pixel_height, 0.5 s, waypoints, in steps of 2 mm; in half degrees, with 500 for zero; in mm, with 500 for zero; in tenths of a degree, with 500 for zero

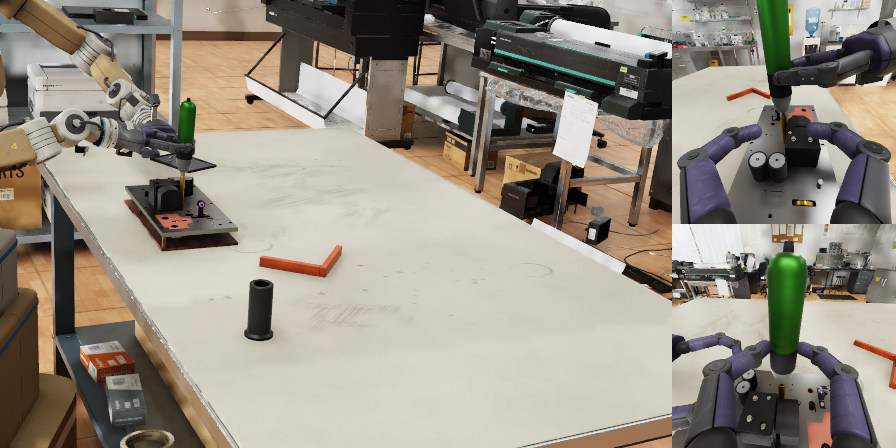R -278 521 1935, 85 19 49, 49 3 -87, 27, tips 0 -22 145, 0 21 146. L -307 563 1993, 48 18 -86, -87 -1 -49, 47, tips 0 32 130, 0 -31 131. Base. Camera 1457, 3 33 94, 100 -8 0

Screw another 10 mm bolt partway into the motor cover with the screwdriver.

R181143468500500501485t500527488i500460478 L174154449500500500499t500500500i500500500
